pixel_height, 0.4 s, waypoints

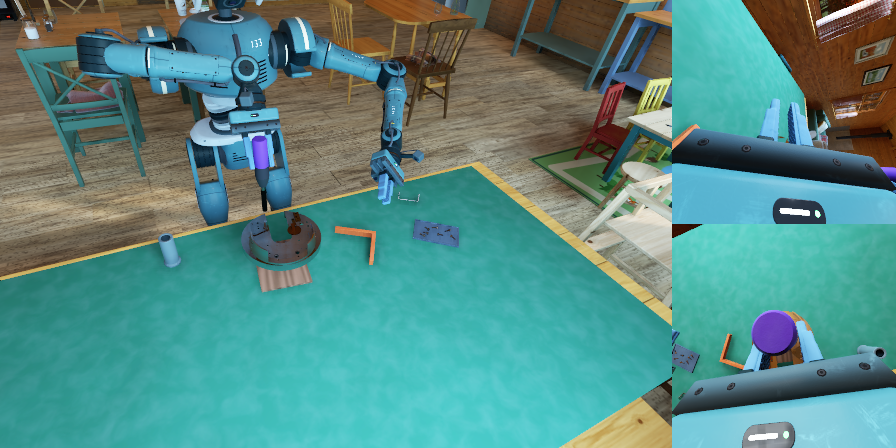R -146 522 799, 19 81 -55, -94 0 -34, 35. L 164 632 835, -15 26 -95, -60 -79 -12, 13. Base. Camera 876, 4 66 75, 100 -6 0

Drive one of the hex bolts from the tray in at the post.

R260162356500500500466 L370203191498576399500 B500500500
